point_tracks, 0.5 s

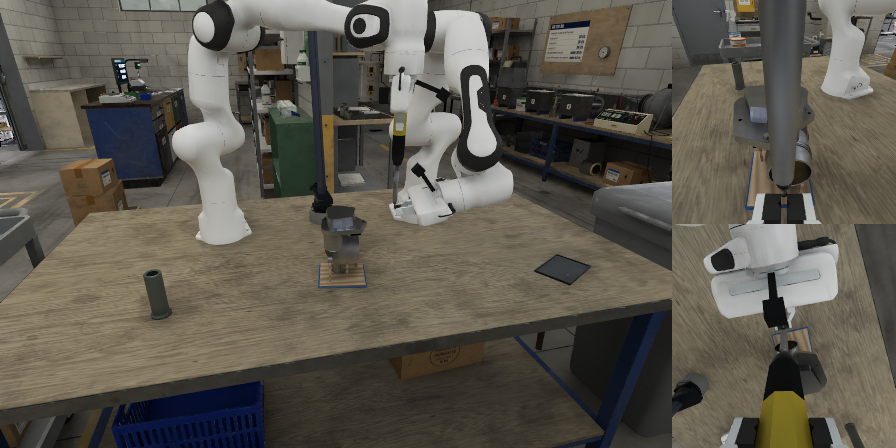R 154 -241 909, 1 92 40, -22 39 -89, 30. L 167 -39 998, -97 22 14, 4 -40 91, 4. Camera 1325, -1 -92 -40
0: (402.6, 68.2, 0.861)
1: (400.2, 120.7, 0.932)
2: (398.8, 124.0, 0.887)
10: (444.4, 197.8, 0.982)
11: (398.0, 206.6, 1.009)
12: (399.0, 209.9, 0.988)

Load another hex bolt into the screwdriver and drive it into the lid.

0: (402.3, 73.3, 0.866)
1: (399.5, 126.2, 0.923)
2: (399.0, 127.6, 0.905)
10: (444.3, 202.5, 0.987)
11: (397.4, 206.8, 1.010)
12: (398.5, 210.4, 0.987)
